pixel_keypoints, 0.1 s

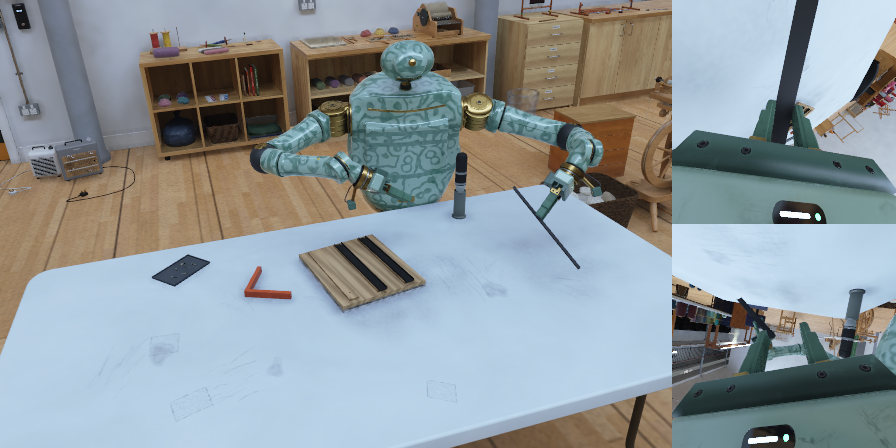R 199 -77 1663, 90 39 21, -20 -7 98, 43. L 572 -27 1599, -57 82 5, -38 -21 -90, 24. Base. Camera 893, -5 -89 -46

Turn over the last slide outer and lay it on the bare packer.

R532435506573458503567455503 L715428513684469516683472503 B500500500
